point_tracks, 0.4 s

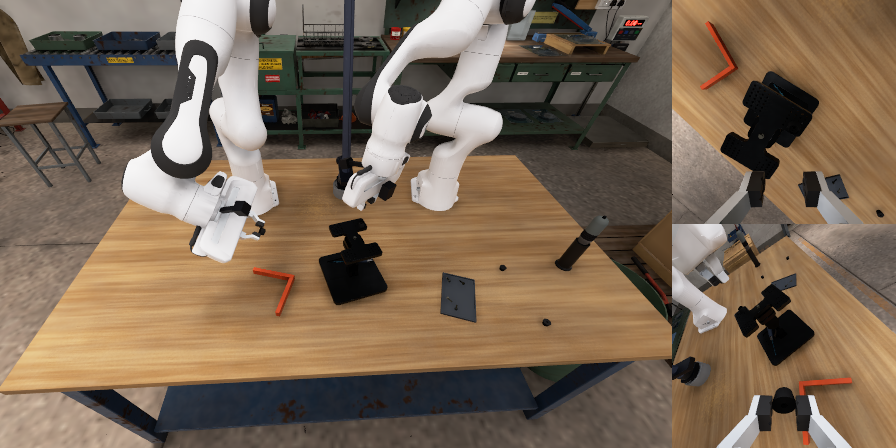R -191 13 731, 81 39 44, -22 90 -38, 19. L 81 -58 792, -20 72 66, 65 -41 64, 31. Camera 770, 1 -72 -69
0: (206.2, 208.1, 0.678)
1: (258.5, 221.1, 0.738)
2: (253.3, 235.7, 0.724)
10: (379.9, 161.5, 0.712)
11: (371.7, 197.3, 0.808)
12: (360.3, 204.5, 0.775)

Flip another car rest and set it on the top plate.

0: (238.0, 205.9, 0.664)
1: (292.6, 211.5, 0.704)
2: (289.6, 226.1, 0.696)
10: (418.3, 164.6, 0.683)
11: (383.1, 196.3, 0.763)
12: (375.6, 198.4, 0.719)
